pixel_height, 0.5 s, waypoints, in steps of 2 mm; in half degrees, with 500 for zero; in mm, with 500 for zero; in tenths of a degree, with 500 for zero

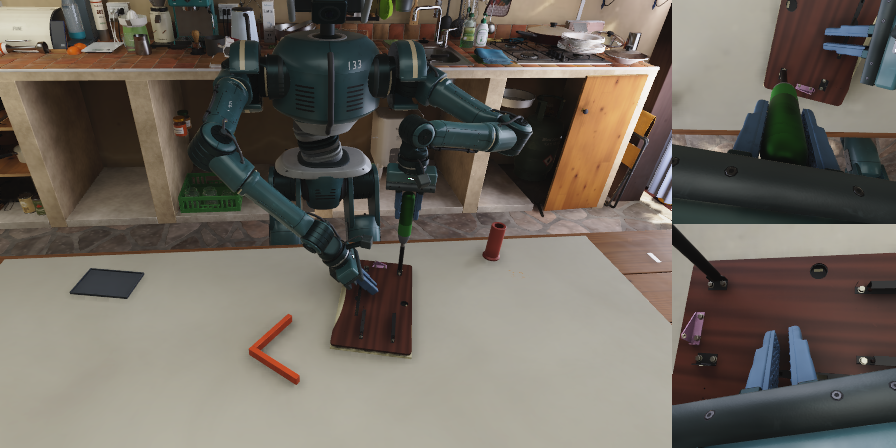R 106 753 857, 65 76 6, 10 0 -100, 12. L 183 578 924, 1 100 0, -99 1 11, 32. Base. Camera 1543, 1 55 83, 100 -2 0

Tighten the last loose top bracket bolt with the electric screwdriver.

R371287394500500500499 L405216477500500500468 B500500500
